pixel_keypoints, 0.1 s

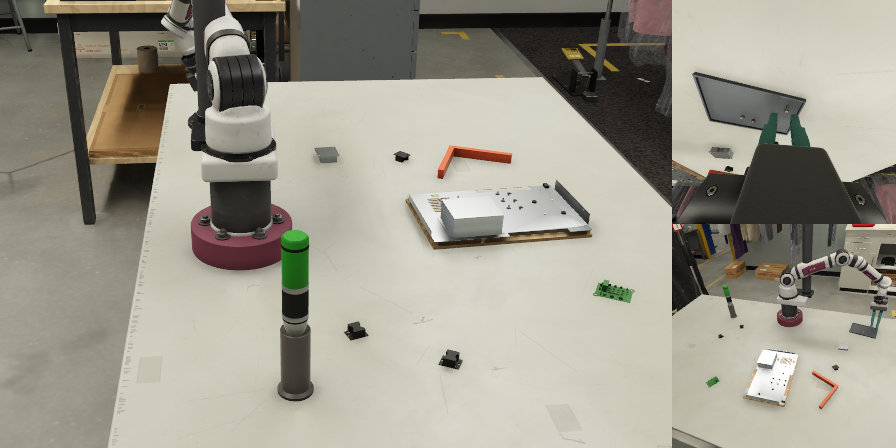R -228 -227 1941, 40 79 47, -13 -46 88, 18. Camera 1496, 2 -88 -47

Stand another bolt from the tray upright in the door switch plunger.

R371275501396350501396341501
